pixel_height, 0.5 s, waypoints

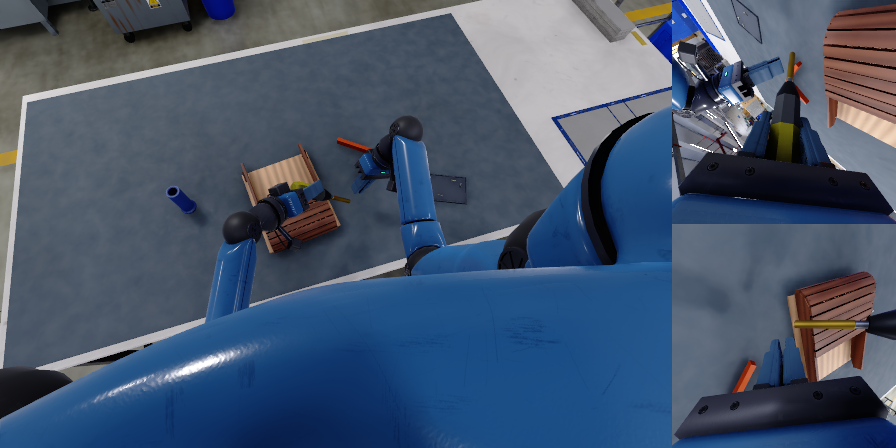R 63 774 419, -44 89 -16, -82 -46 -33, 7. L -62 679 364, 54 49 68, -77 62 17, 38. Base. Camera 880, 0 93 37, 100 0 0

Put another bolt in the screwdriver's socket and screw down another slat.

R389185089524468485501 L313189194499497493490 B500500500
